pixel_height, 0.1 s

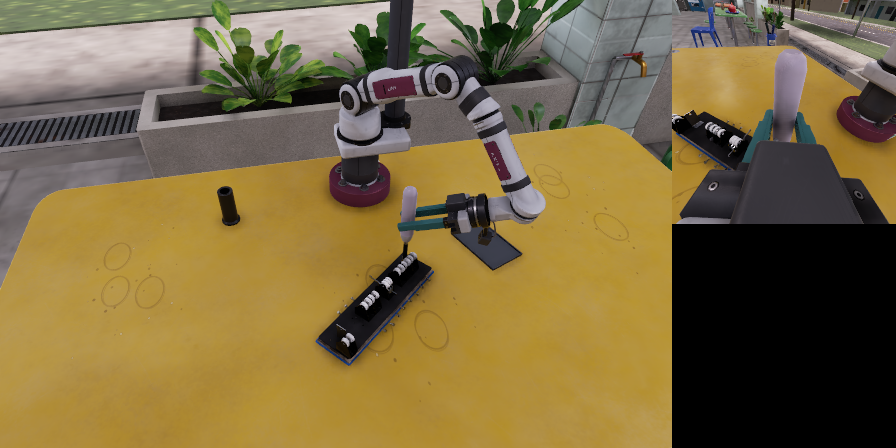R 133 705 771, -91 35 23, 25 1 97, 30. Camera 860, -2 68 73, 100 2 0

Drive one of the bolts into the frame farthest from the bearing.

R404220153500500500470
